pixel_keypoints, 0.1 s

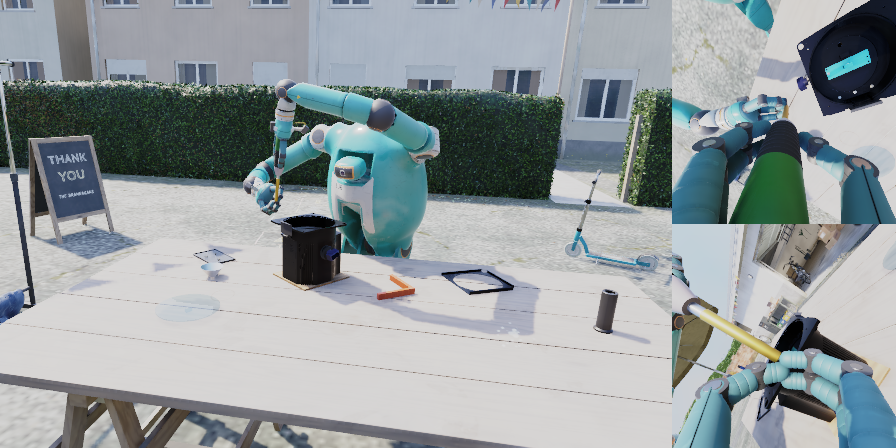R -202 -71 1622, 52 34 -79, -54 84 0, 0, tips 0 -4 128, 12 4 130, -12 4 130. L -187 -208 1556, -15 87 47, 20 49 -85, 26, tips 0 22 144, 12 -22 146, -12 -22 146. Base. Camera 587, 3 -97 -26

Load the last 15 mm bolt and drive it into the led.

R428451499444462500439474500t500501499i500498499m500497499 L447354500444408504443403496t500481492i500516494m500516494 B500500500
